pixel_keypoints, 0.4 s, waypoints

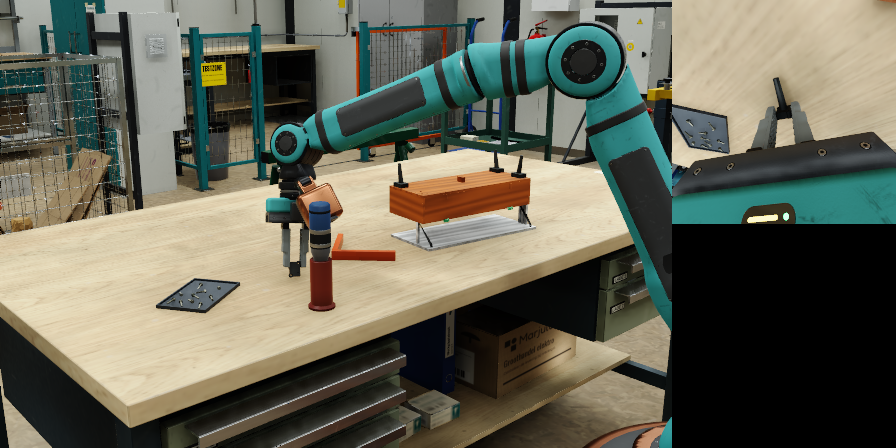R -80 72 1532, -2 100 1, 97 2 24, 21. Camera 505, -2 -96 -26

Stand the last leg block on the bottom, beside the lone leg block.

R459464501453556502463557499
